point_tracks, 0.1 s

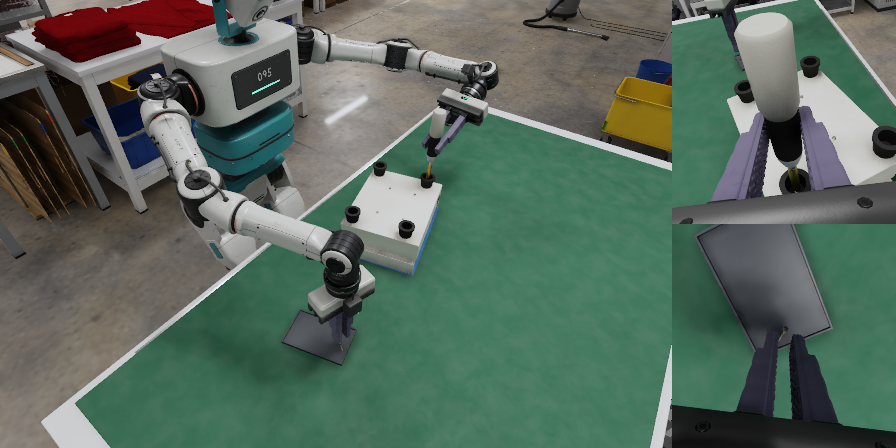R 11 236 891, 0 73 69, 81 -40 42, 12. L 258 -209 1099, -61 78 -15, -73 -47 50, 29. Base. Camera 840, 0 -73 -68
0: (340.8, 298.9, 0.808)
1: (334.0, 335.9, 0.884)
2: (346.0, 328.3, 0.898)
10: (457.0, 111.7, 1.117)
11: (423.9, 141.2, 1.111)
12: (439.5, 148.2, 1.087)
base: (0.000, 0.000, 0.000)

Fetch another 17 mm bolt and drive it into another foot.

0: (340.7, 298.9, 0.808)
1: (333.9, 335.8, 0.884)
2: (346.0, 328.3, 0.898)
10: (456.5, 111.4, 1.119)
11: (428.0, 142.9, 1.105)
12: (434.3, 145.7, 1.095)
